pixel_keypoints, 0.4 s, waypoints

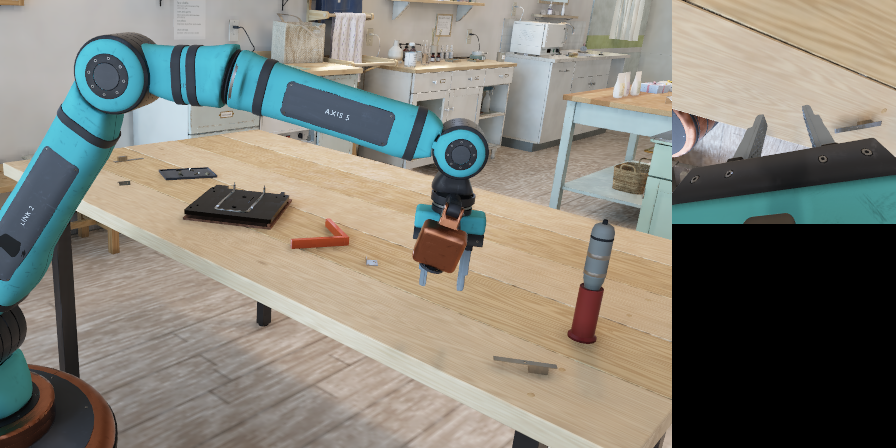R 176 93 1140, -7 94 33, 98 12 -13, 50. Base. Camera 1297, 7 -94 -32

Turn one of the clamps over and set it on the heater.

R698534375663642379707652379
